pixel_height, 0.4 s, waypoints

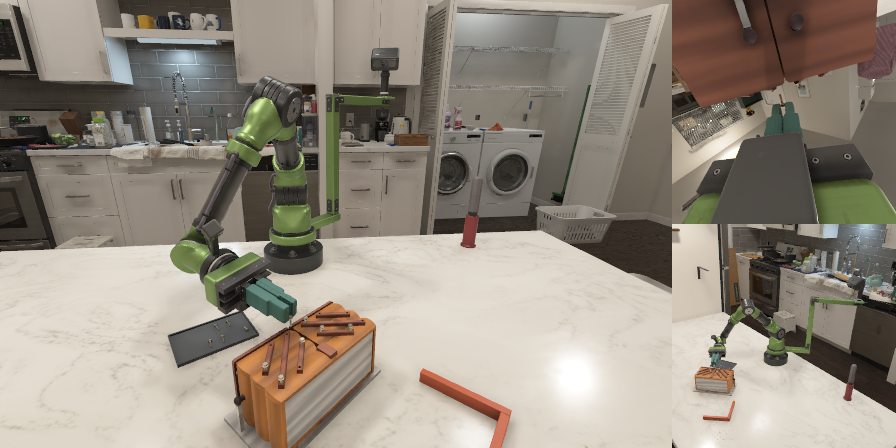R -73 270 404, 82 15 -56, 57 -8 82, 6. Camera 417, 0 33 94, 100 0 0

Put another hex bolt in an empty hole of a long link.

R280315140500500500494
